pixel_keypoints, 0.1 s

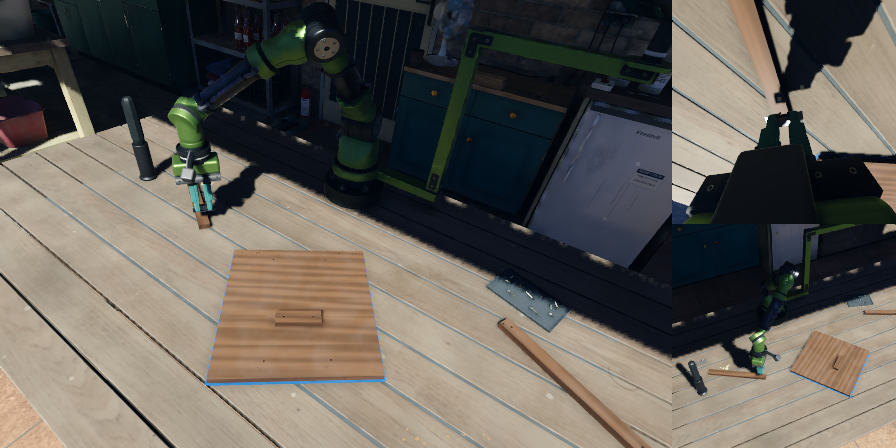R -316 -48 881, -8 78 62, 94 -15 31, 17. Camera 593, 8 -78 -62

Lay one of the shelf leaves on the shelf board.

R367402471368471475381469472
